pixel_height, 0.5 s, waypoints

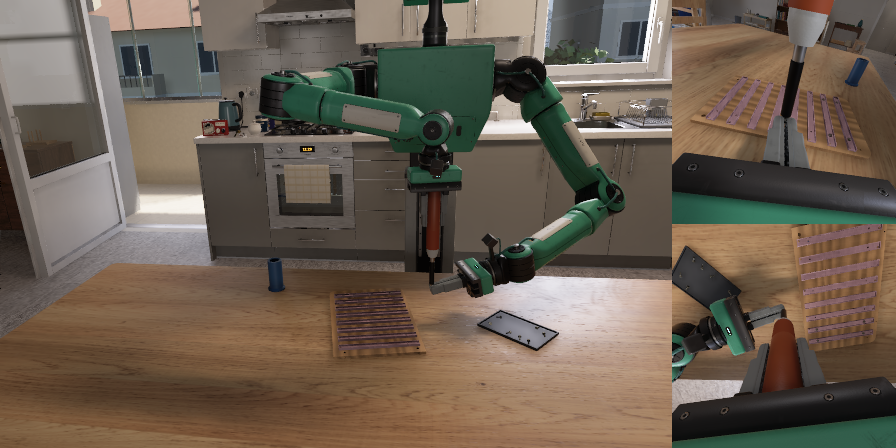R 205 355 1060, 0 100 1, -100 0 -4, 29. L 215 526 1061, -97 21 -12, -13 0 99, 2. Base. Camera 606, -1 32 95, 100 4 0

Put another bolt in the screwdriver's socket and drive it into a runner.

R432224241500500500471 L434287080500500499498 B500500500
